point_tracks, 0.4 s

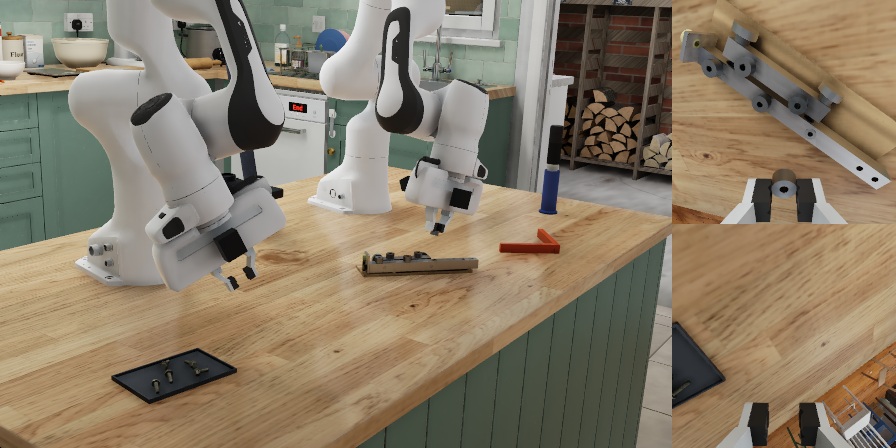R -143 78 1247, 40 85 33, 80 -50 32, 20. L 197 3 1643, -24 97 7, 67 11 73, 16. Camera 1295, 3 -96 -27
0: (202.7, 206.1, 1.207)
1: (227.9, 282.2, 1.241)
2: (250.3, 268.3, 1.253)
10: (450.1, 165.2, 1.634)
11: (440.3, 225.6, 1.656)
12: (429.7, 223.6, 1.630)

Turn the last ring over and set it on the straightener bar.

0: (175.0, 227.4, 1.171)
1: (178.8, 312.2, 1.186)
2: (205.8, 305.0, 1.200)
10: (440.6, 175.6, 1.625)
11: (439.8, 234.0, 1.665)
12: (429.4, 236.1, 1.643)
